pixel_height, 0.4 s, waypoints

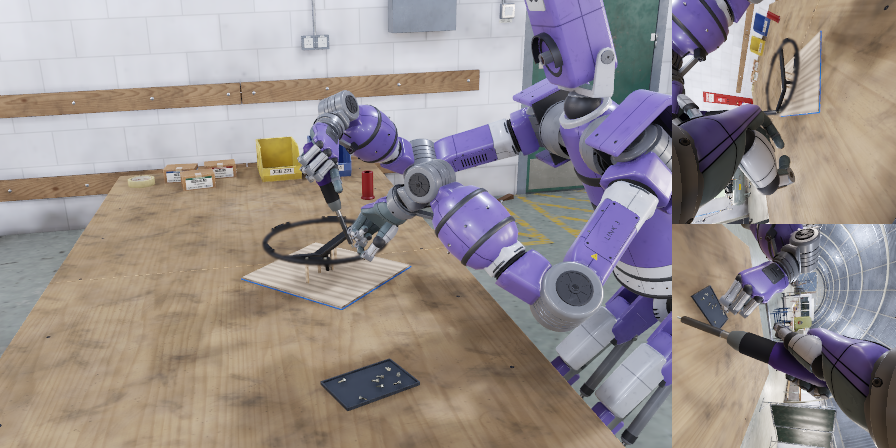R -85 341 1255, -67 63 -39, 38 -16 -91, 0, tips 66 95 79, 21 39 86, 5 32 75, -11 26 60. L 25 466 1168, -59 79 -15, 21 -3 -98, 5, tips 17 -32 106, 18 -62 107, 6 -44 74, -10 -40 66. Base. Camera 646, -1 32 95, 100 4 0

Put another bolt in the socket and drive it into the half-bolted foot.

R330171309501485519500t498500501i500500493m501503491r500504494 L364262187513444472499t500500500i500500500m500501500r500500500 B500500500
